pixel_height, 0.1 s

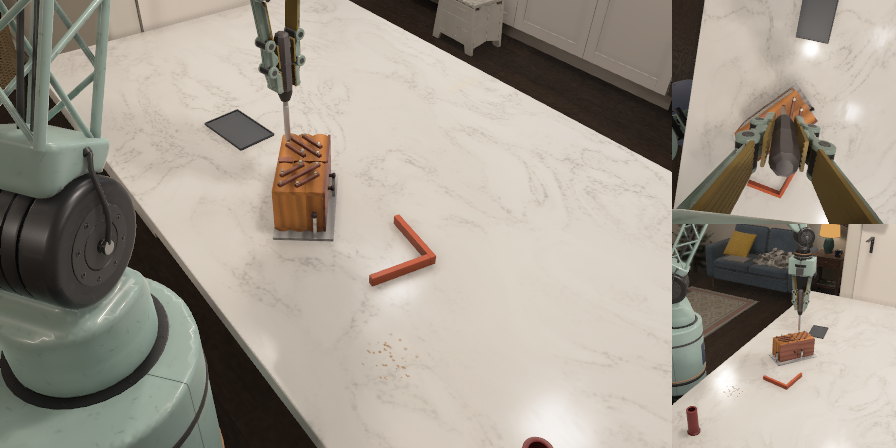R -98 560 1074, 3 100 0, 72 -2 70, 28. Base. Camera 822, 0 65 76, 100 0 0

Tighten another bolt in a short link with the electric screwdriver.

R283074261500500501472 B500500500
